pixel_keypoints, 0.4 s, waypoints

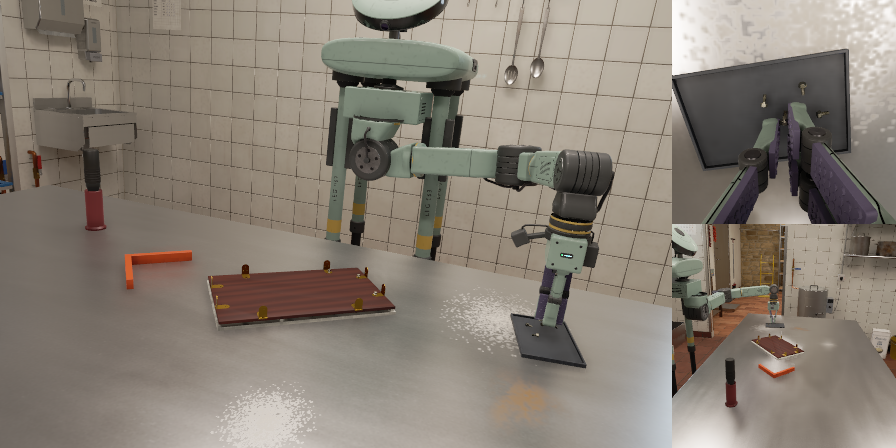R 365 154 844, -8 96 28, 36 -24 90, 6. Base. Camera 403, 8 -95 -29

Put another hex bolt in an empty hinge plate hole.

R688501496676604499673597494 B500500500
